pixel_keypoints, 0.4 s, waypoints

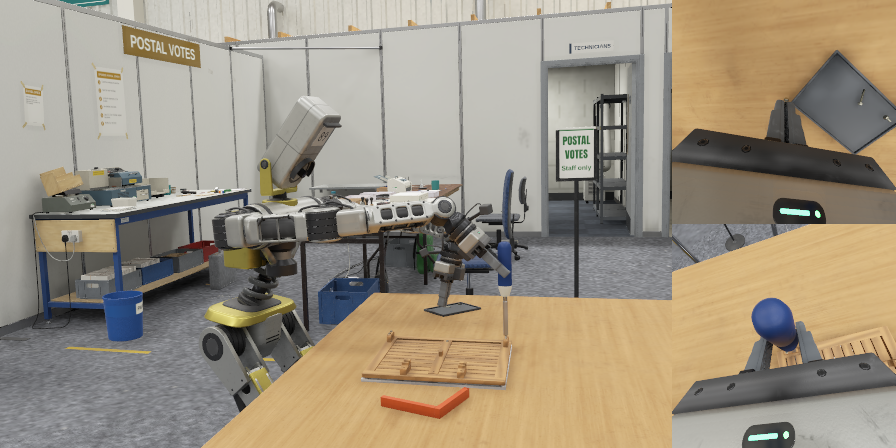R 407 111 1699, 71 68 -16, -33 12 -93, 33. L 315 232 2085, -18 98 8, 56 4 83, 2. Base. Camera 529, -4 -99 -12

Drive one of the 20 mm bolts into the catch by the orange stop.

R630520501667569498665573503 L619558489603615485601613480 B500500500
